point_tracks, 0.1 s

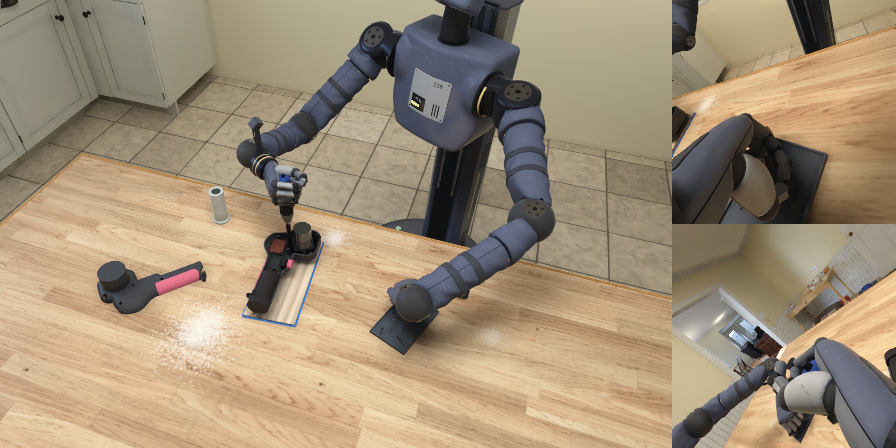R -55 -81 1180, 96 22 -19, -28 61 -74, 0, tips 36 65 102, 20 39 68, 5 37 69, -9 32 68, -21 29 65. L 189 209 1239, 18 67 72, 13 71 -69, 0, tips 18 -39 106, 19 -52 108, 6 -44 72, -10 -40 64, -21 -39 58. Base. Camera 1016, 0 -71 -70
0: (261.4, 176.5, 1.203)
1: (312.1, 184.8, 1.188)
2: (309.3, 189.7, 1.173)
3: (0.036, 0.065, 0.102)
4: (0.020, 0.039, 0.068)
5: (0.005, 0.037, 0.069)
6: (-0.009, 0.032, 0.068)
7: (-0.021, 0.029, 0.065)
10: (410.9, 281.1, 1.153)
11: (415.4, 314.1, 1.233)
12: (413.4, 307.2, 1.246)
13: (0.018, -0.039, 0.106)
14: (0.019, -0.052, 0.108)
15: (0.006, -0.044, 0.072)
16: (-0.010, -0.040, 0.064)
17: (-0.021, -0.039, 0.058)
base: (0.000, 0.000, 0.000)

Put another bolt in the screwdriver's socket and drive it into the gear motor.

0: (261.0, 178.5, 1.206)
1: (311.5, 186.7, 1.190)
2: (308.7, 191.7, 1.176)
3: (0.034, 0.073, 0.097)
4: (0.020, 0.046, 0.053)
5: (0.005, 0.044, 0.052)
6: (-0.009, 0.039, 0.047)
7: (-0.022, 0.040, 0.049)
10: (411.1, 278.0, 1.145)
11: (415.6, 311.3, 1.225)
12: (413.7, 304.4, 1.239)
13: (0.019, -0.045, 0.103)
14: (0.020, -0.045, 0.104)
15: (0.006, -0.044, 0.069)
16: (-0.010, -0.040, 0.062)
17: (-0.021, -0.039, 0.056)
